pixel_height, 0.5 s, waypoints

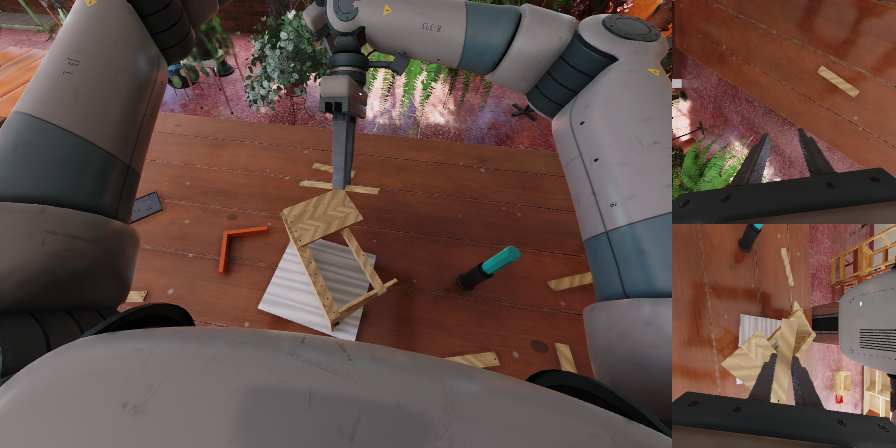R 12 333 305, -4 80 -60, -33 -58 -75, 26. L 40 305 727, 34 91 25, -82 41 -39, 50. Base. Camera 617, 0 85 53, 100 0 0

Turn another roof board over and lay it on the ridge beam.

R340211237553435520474 L341116186470446514500 B500500500
